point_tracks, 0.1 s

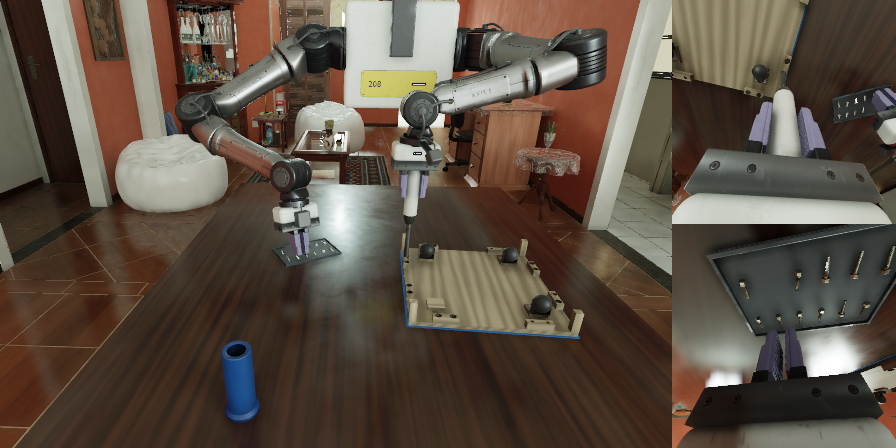R -85 57 969, 10 97 20, 87 -18 46, 8. L 167 -74 899, -2 93 36, -100 -2 1, 30. Base. Camera 466, 1 -92 -39
0: (292.8, 197.2, 0.945)
1: (293.6, 248.4, 0.962)
2: (304.4, 245.9, 0.975)
10: (415.7, 134.1, 0.856)
11: (399.7, 189.0, 0.899)
12: (422.4, 189.4, 0.899)
base: (0.000, 0.000, 0.000)

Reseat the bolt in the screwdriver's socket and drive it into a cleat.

0: (292.7, 197.0, 0.945)
1: (293.4, 248.3, 0.962)
2: (304.5, 245.7, 0.976)
10: (415.6, 135.7, 0.858)
11: (406.0, 190.5, 0.901)
12: (415.6, 190.7, 0.901)
